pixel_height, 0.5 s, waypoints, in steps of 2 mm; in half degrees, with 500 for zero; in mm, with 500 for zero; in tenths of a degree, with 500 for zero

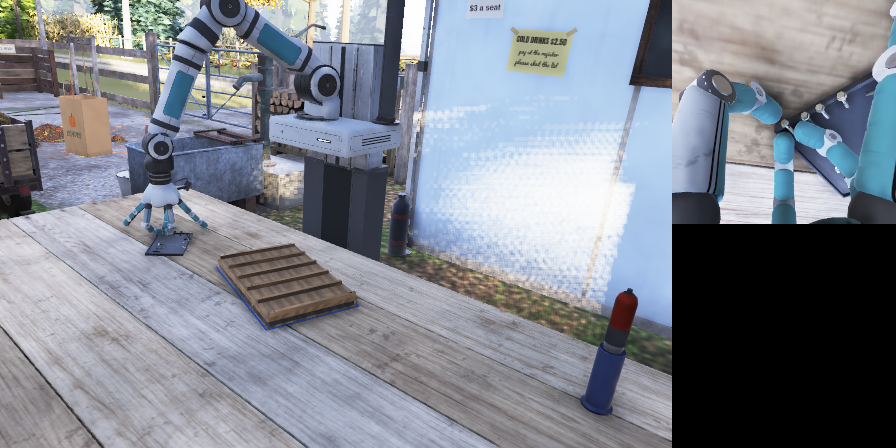R -466 527 1297, 0 100 0, 10 0 -99, 18, tips 0 -17 133, 109 -35 133, 10 14 133, -10 14 132, -113 -37 129. Base. Camera 1293, 2 34 94, 100 -5 0

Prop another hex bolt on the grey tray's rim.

R162231385500500500499t500499500i504499496m500500500r500500500l500500500 B500500500
